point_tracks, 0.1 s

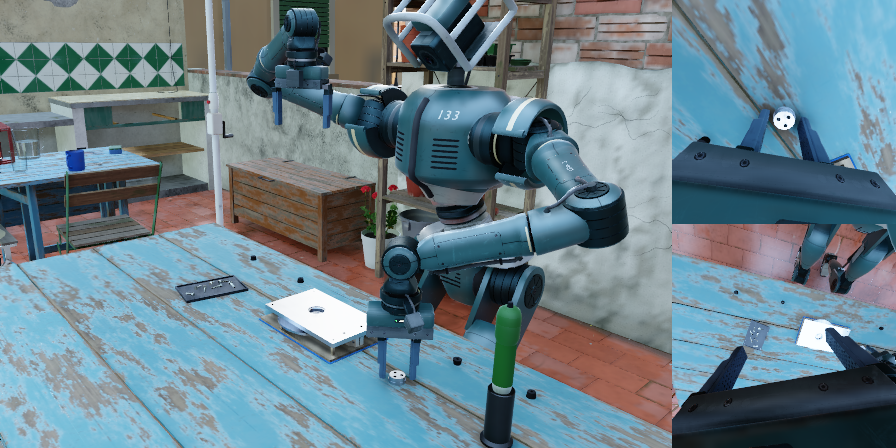R -76 -232 1340, -1 96 30, 92 13 -38, 110. L 107 254 1031, -1 96 29, -100 -3 8, 41. Base. Camera 567, 1 -96 -30
0: (300.9, 65.1, 1.305)
1: (275.8, 118.3, 1.365)
2: (327.5, 121.9, 1.316)
10: (399.3, 306.2, 0.996)
11: (379.0, 368.5, 1.034)
12: (414.2, 370.3, 1.029)
base: (0.000, 0.000, 0.000)

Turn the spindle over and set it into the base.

0: (300.7, 65.2, 1.305)
1: (275.7, 118.4, 1.365)
2: (327.3, 122.0, 1.316)
10: (399.4, 306.1, 0.996)
11: (384.9, 368.7, 1.033)
12: (408.5, 369.9, 1.029)
